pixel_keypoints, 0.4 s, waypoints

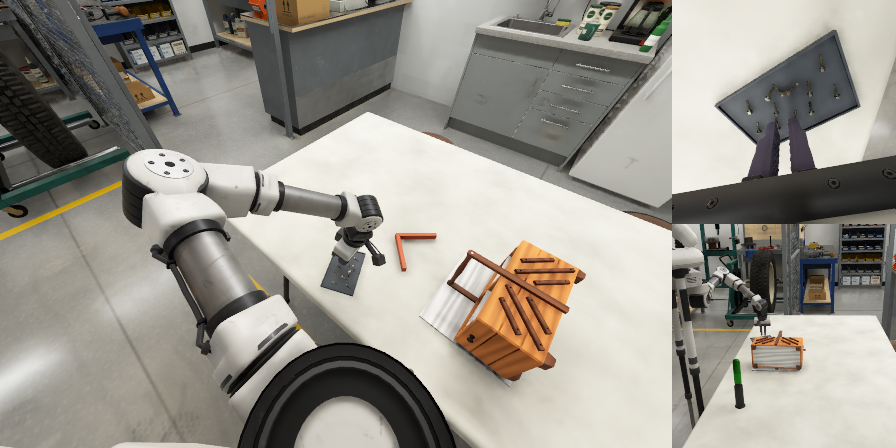R 25 99 737, -18 55 82, -59 61 -53, 12. Base. Head 5 49. Camera 665, 0 -65 -76

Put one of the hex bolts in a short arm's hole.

R495507507507548478500559477 B500500500
